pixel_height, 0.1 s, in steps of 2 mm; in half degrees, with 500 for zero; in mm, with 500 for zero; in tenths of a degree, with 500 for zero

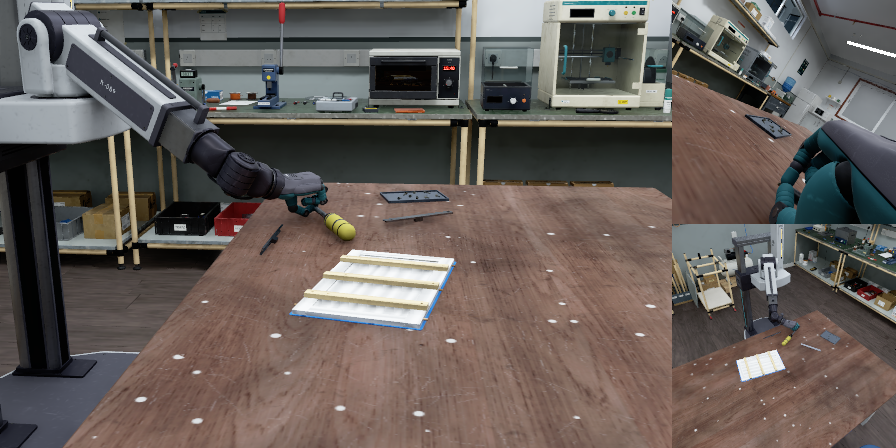R -45 395 1578, 38 85 38, 76 -51 39, 0, tips 18 43 103, 20 54 102, 7 32 70, -8 29 64, -17 31 57. Base. Camera 1165, 0 26 97, 100 0 0

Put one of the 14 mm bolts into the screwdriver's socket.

R314210385500500500500t500502498i500499499m500500503r499501500l500500503 B500500500
